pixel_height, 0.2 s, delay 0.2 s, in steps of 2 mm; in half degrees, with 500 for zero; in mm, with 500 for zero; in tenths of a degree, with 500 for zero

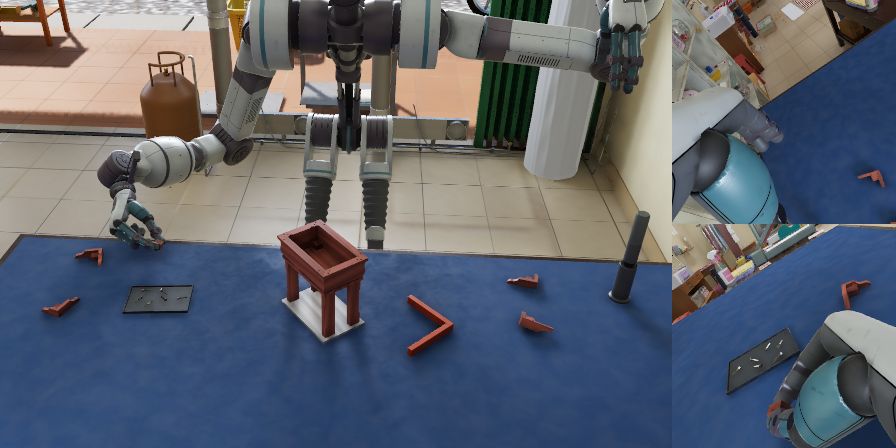R -454 1000 1429, 77 51 -37, -46 5 -89, 0, tips 23 46 153, 25 69 154, 9 56 78. L 551 504 1326, 1 100 1, 7 -1 100, 119, tips 21 14 152, 30 -130 154, 6 -130 154. Base. Camera 1803, 0 55 83, 100 0 0

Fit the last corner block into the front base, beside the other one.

R154240405t500507498i501493498m500500500 L610068650 B500500500
